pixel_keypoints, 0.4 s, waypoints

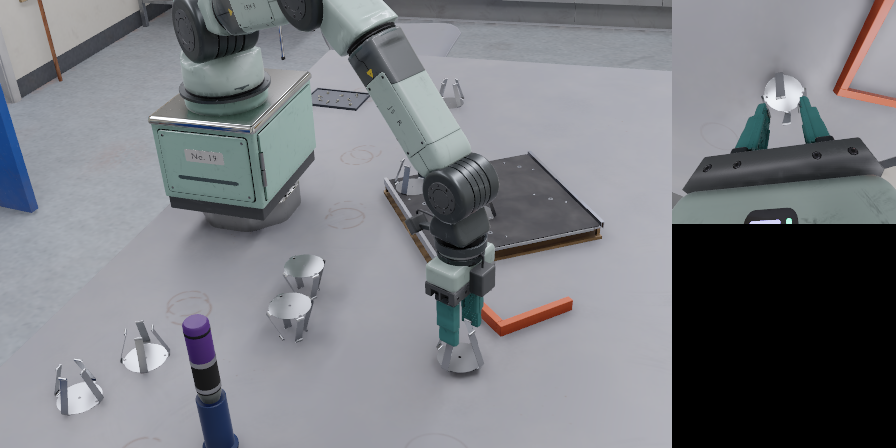R 175 143 1159, 8 85 53, 68 -43 60, 43. Camera 812, -7 -85 -52

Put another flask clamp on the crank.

R622529491610650494632621489
